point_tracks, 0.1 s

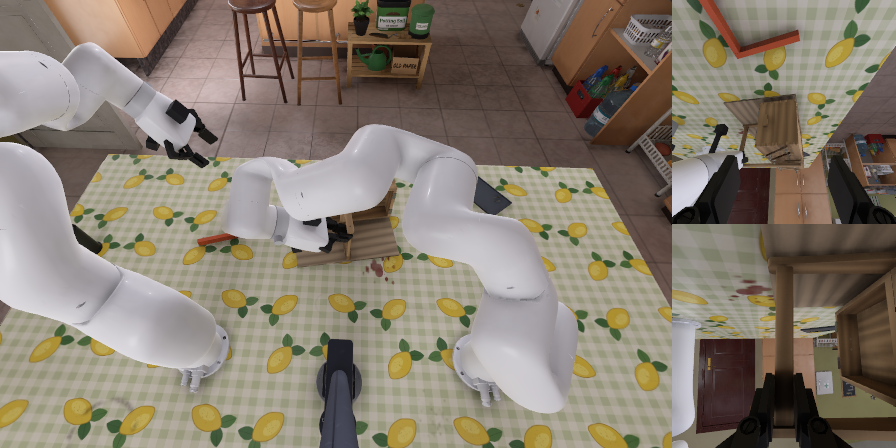R 13 22 774, 88 15 46, -13 -84 52, 16. L -326 -186 772, 57 47 67, 4 -83 55, 75. Camera 796, 0 -55 -83
0: (294.9, 224.9, 0.719)
1: (341.1, 238.2, 0.765)
2: (339.0, 225.8, 0.784)
10: (157.5, 113.7, 0.691)
11: (208.7, 135.0, 0.798)
12: (198.2, 161.9, 0.746)

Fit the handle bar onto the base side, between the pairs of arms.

0: (295.1, 223.8, 0.722)
1: (340.6, 234.5, 0.771)
2: (339.5, 227.6, 0.782)
